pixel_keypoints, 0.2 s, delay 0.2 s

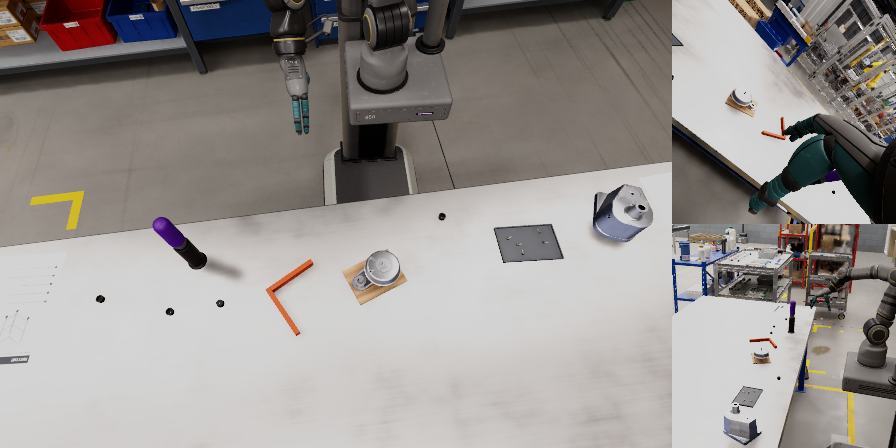R -69 -240 790, 4 46 89, 4 89 -46, 81, tips 13 -10 103, 18 89 104, 3 89 105. Base. Camera 870, -4 -46 -89

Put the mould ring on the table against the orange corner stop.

R461262499 B584546534
